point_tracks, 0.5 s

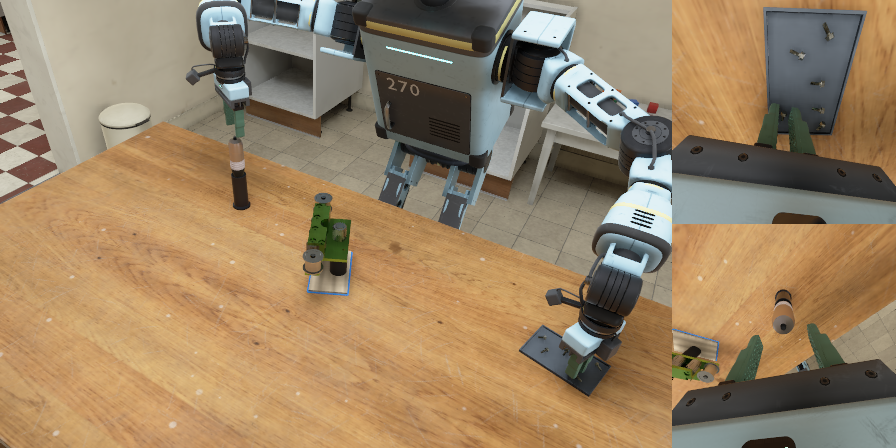R -247 -240 1315, -3 79 62, -48 -55 68, 59. L 459 275 1026, -2 79 61, 84 -32 44, 14. Base. Camera 861, 3 -79 -61
0: (229.4, 78.1, 1.241)
1: (239.7, 132.0, 1.288)
2: (228.3, 118.1, 1.342)
10: (595.5, 324.6, 0.952)
11: (581.1, 363.0, 1.034)
12: (569.5, 370.9, 1.018)
base: (0.000, 0.000, 0.000)

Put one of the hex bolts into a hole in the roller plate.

0: (229.4, 78.2, 1.241)
1: (239.6, 132.1, 1.288)
2: (228.3, 118.1, 1.342)
10: (594.1, 328.3, 0.960)
11: (579.9, 366.2, 1.041)
12: (568.4, 374.1, 1.026)
